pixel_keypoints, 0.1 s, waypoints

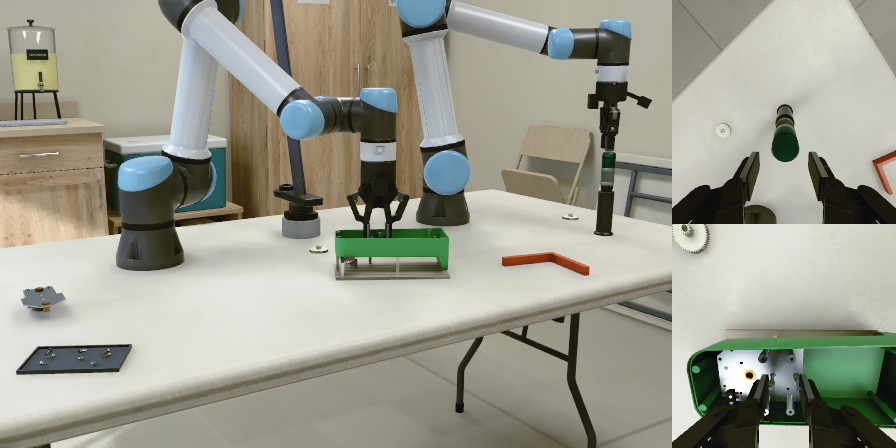R 89 13 1620, 0 98 21, 100 -1 4, 33. L 690 -210 1922, 1 98 22, -16 22 -96, 53. Camera 452, 0 -98 -21

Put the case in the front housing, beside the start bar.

R541425500530508500551508500 L772304500771378500766373500
